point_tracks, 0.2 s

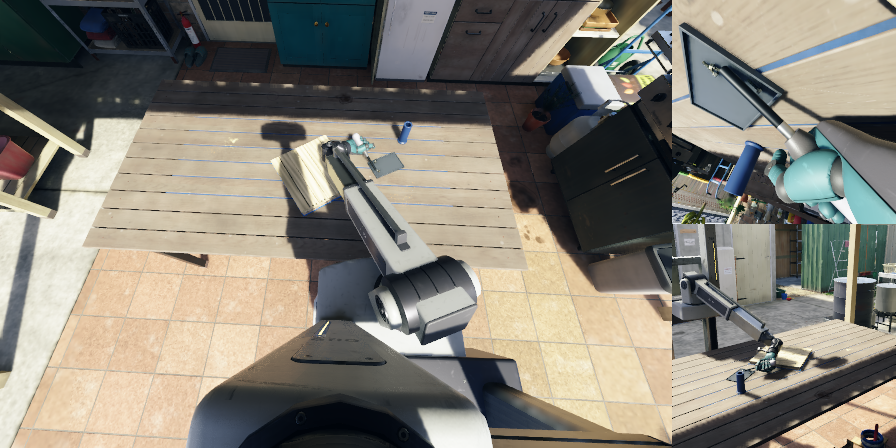R 174 -382 1022, 86 -48 -18, 21 1 98, 0, tips 35 65 101, 18 32 74, 5 29 74, -8 26 68, -20 27 69. Base. Camera 884, 0 -36 -93
0: (350.2, 153.2, 1.043)
1: (373.1, 138.4, 1.012)
2: (373.2, 140.0, 1.032)
3: (0.035, 0.065, 0.101)
4: (0.018, 0.032, 0.074)
5: (0.005, 0.029, 0.074)
6: (-0.008, 0.026, 0.068)
7: (-0.020, 0.027, 0.069)
base: (0.000, 0.000, 0.000)

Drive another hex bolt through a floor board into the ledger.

0: (350.2, 153.1, 1.043)
1: (373.1, 138.3, 1.011)
2: (373.3, 139.9, 1.031)
3: (0.034, 0.068, 0.101)
4: (0.020, 0.032, 0.074)
6: (-0.008, 0.027, 0.056)
7: (-0.018, 0.028, 0.048)
